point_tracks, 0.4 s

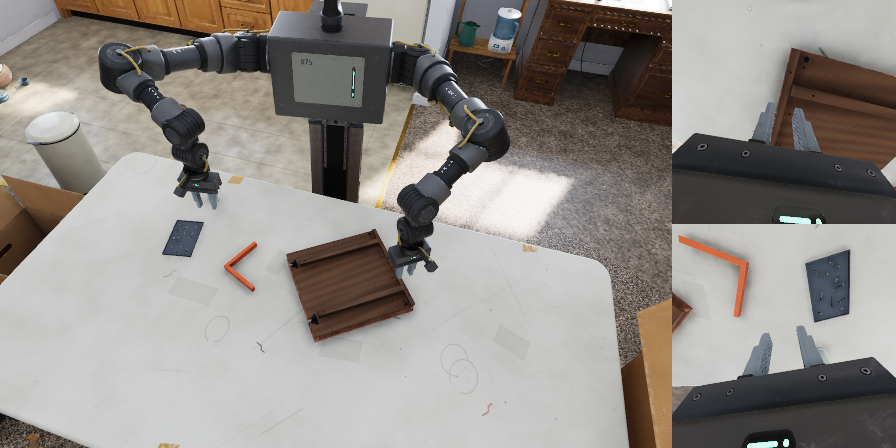R -395 -61 1337, -1 64 76, -99 -11 8, 35. L 201 142 1280, -1 65 76, -94 25 -22, 25. Base. Camera 1166, 1 -65 -76
0: (196.9, 174.6, 1.246)
1: (214.7, 204.1, 1.335)
2: (197.3, 202.2, 1.339)
10: (409.3, 246.8, 1.188)
11: (396.6, 273.6, 1.275)
12: (410.6, 269.3, 1.285)
base: (0.000, 0.000, 0.000)

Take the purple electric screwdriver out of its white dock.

0: (196.1, 173.8, 1.248)
1: (213.8, 203.3, 1.338)
2: (196.5, 201.3, 1.342)
10: (407.1, 247.3, 1.187)
11: (394.6, 274.1, 1.274)
12: (408.7, 269.9, 1.284)
base: (0.000, 0.000, -0.014)
